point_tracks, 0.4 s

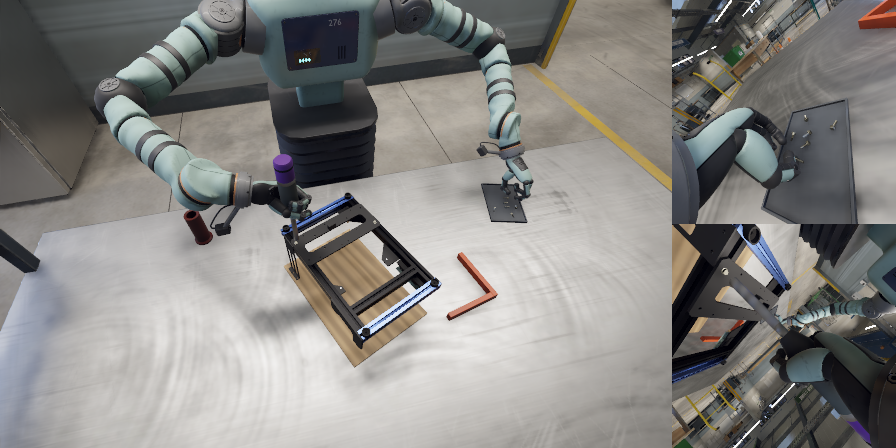R -45 -18 634, 83 52 -22, 51 -52 68, 0, tips 31 55 85, 16 28 62, 4 27 61. L 503 -77 983, -1 77 64, -58 -53 62, 5, tips 15 -27 90, 15 -52 92, 5 -37 62. Base. Camera 744, -4 -64 -77
0: (260.3, 181.0, 0.660)
1: (307.8, 215.8, 0.627)
2: (313.9, 210.4, 0.640)
3: (0.031, 0.055, 0.085)
4: (0.016, 0.028, 0.062)
5: (0.004, 0.027, 0.061)
10: (526.2, 159.1, 0.906)
11: (506.7, 194.1, 0.991)
12: (514.7, 198.3, 0.975)
13: (0.015, -0.027, 0.090)
14: (0.015, -0.052, 0.092)
15: (0.005, -0.037, 0.062)
base: (0.000, 0.000, 0.000)

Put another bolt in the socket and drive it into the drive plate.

0: (260.2, 180.4, 0.659)
1: (307.7, 215.5, 0.626)
2: (313.8, 210.0, 0.640)
3: (0.029, 0.060, 0.083)
4: (0.017, 0.037, 0.045)
5: (0.005, 0.039, 0.046)
10: (523.2, 162.3, 0.908)
11: (504.0, 196.9, 0.993)
12: (511.9, 201.3, 0.977)
13: (0.015, -0.027, 0.091)
14: (0.015, -0.051, 0.092)
